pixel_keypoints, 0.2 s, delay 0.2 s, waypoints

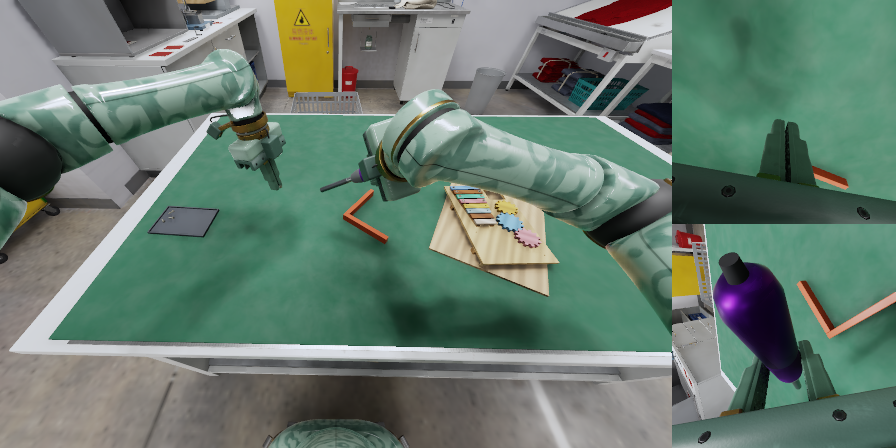R 73 -103 434, -10 -10 99, 32 94 12, 31. L -143 -95 527, 15 69 71, 41 -70 59, 2. Base. Head 0 50. Camera 456, 0 -65 -76

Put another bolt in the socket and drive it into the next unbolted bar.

R508440534498427521499443517 L418364499440435495437440503 B500501500
